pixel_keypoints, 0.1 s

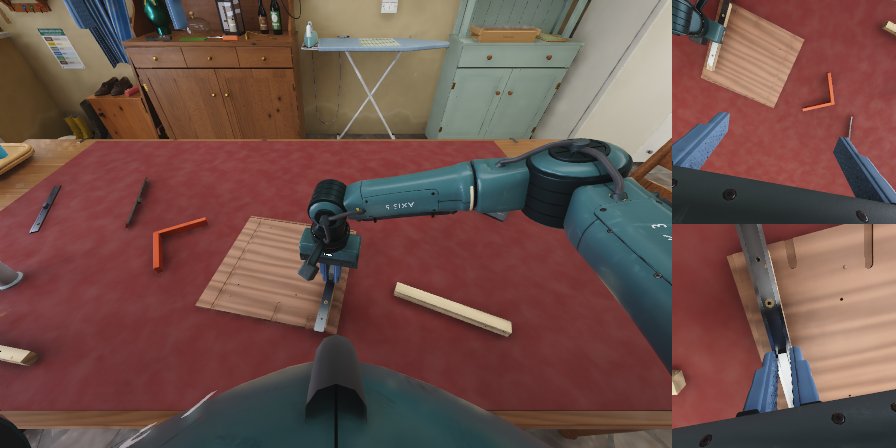R -10 112 564, 0 69 72, -98 -14 13, 14. L -258 -259 324, 0 71 71, -100 0 0, 110. Base. Head 0 45. Camera 526, 0 -71 -71

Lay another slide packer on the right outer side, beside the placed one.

R494521496501576497488573496 E501500
